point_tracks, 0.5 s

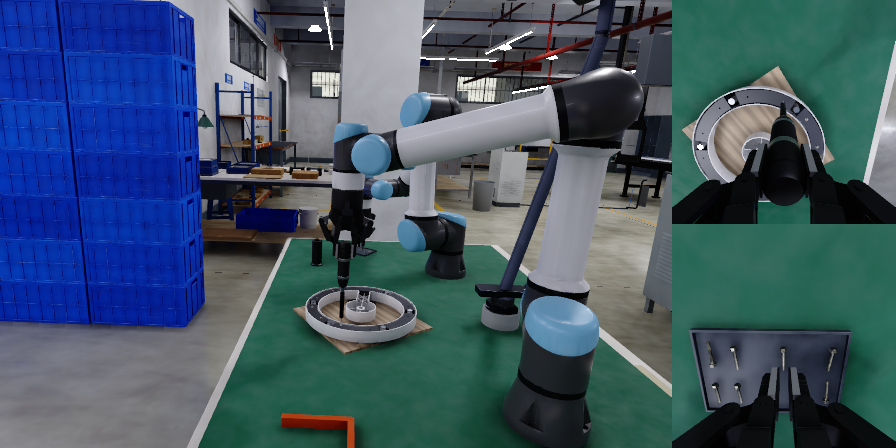R 107 75 1884, -4 97 22, 81 16 -56, 8. L 21 60 1058, -5 97 23, -100 -5 0, 29. Camera 542, 3 -97 -23
0: (361.2, 213.1, 1.858)
1: (357.0, 239.7, 1.892)
2: (362.5, 240.8, 1.876)
10: (346.2, 199.1, 1.030)
11: (333.4, 247.2, 1.058)
12: (353.7, 248.2, 1.058)

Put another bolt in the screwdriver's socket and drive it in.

0: (361.6, 215.4, 1.864)
1: (357.3, 241.8, 1.899)
2: (362.9, 243.1, 1.883)
10: (346.0, 201.1, 1.031)
11: (339.2, 249.4, 1.059)
12: (347.5, 249.8, 1.059)
